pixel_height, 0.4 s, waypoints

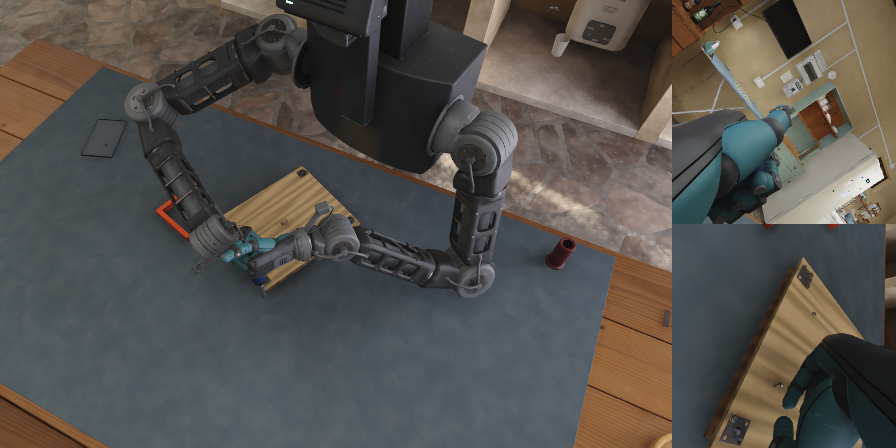R -183 1104 603, 57 81 -16, -29 38 88, 2, tips 17 35 106, 18 60 108, 6 44 72, -10 40 66. L -215 825 500, -93 -7 37, 37 6 93, 0, tips 55 -100 78, 22 -32 64, 5 -31 65, -11 -29 63. Base. Camera 1172, 0 84 54, 100 0 0

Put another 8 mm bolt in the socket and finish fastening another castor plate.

R260256052486454539501t500499500i500500500m500500501r500500500 L220238347500500499500t500500500i500497498m500497495r500498497 B500500500
